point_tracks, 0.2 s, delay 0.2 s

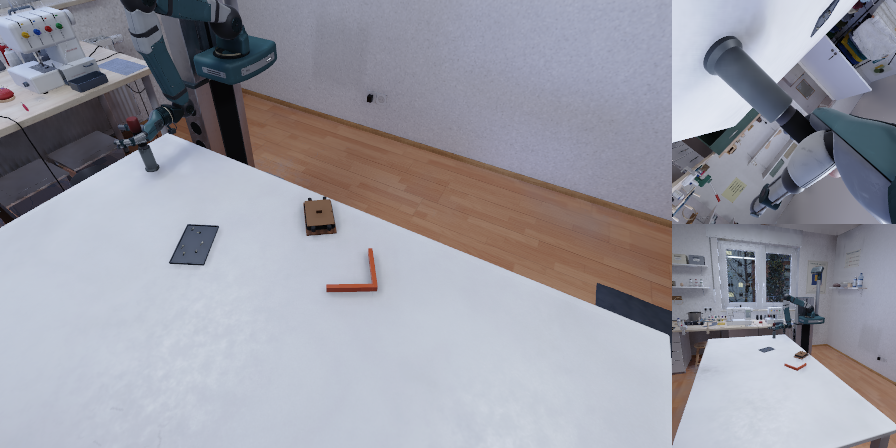R -707 -290 1175, -94 23 -26, 35 67 -65, 96, tips 15 -12 123, 21 104 125, 4 106 126. Base. Camera 780, 2 -70 -71
0: (159.1, 128.9, 1.207)
1: (120.9, 126.2, 1.213)
2: (119.4, 144.1, 1.137)
3: (0.015, -0.012, 0.123)
4: (0.021, 0.104, 0.125)
5: (0.004, 0.106, 0.126)
base: (0.000, 0.000, 0.000)

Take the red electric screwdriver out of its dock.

0: (159.1, 128.8, 1.207)
1: (120.3, 133.3, 1.182)
2: (120.1, 136.4, 1.169)
3: (0.033, 0.056, 0.111)
4: (0.021, 0.039, 0.075)
5: (0.005, 0.040, 0.080)
